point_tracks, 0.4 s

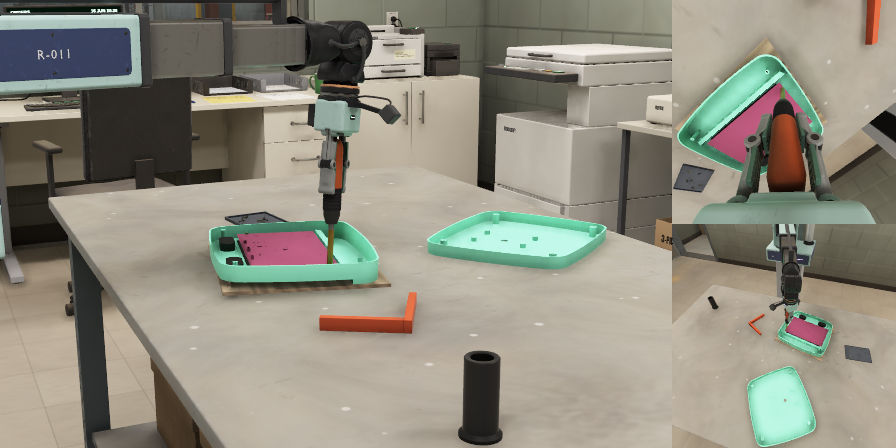R -6 -65 1590, -8 99 12, -41 8 -91, 30. Base. Camera 473, -1 -97 -23
0: (337.3, 108.9, 1.576)
1: (337.8, 182.3, 1.613)
2: (325.1, 183.5, 1.568)
base: (0.000, 0.000, 0.000)

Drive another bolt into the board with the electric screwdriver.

0: (343.2, 116.1, 1.595)
1: (340.2, 189.4, 1.620)
2: (330.2, 188.9, 1.583)
base: (0.000, 0.000, 0.001)
